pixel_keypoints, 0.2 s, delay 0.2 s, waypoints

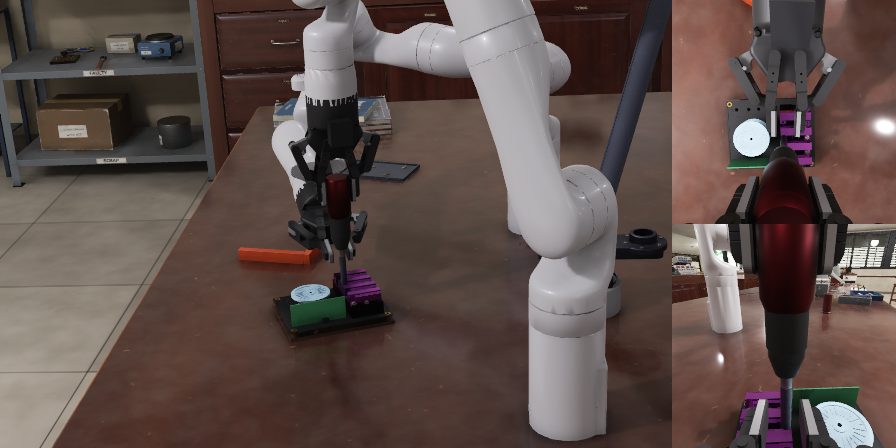R 3 37 1750, 22 56 -80, -97 14 -18, 24. L 2 -55 1669, 6 91 40, 97 -15 19, 37. Camera 1524, -7 -93 -36

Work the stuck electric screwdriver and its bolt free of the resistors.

R484472500 L495329501516441499485447500
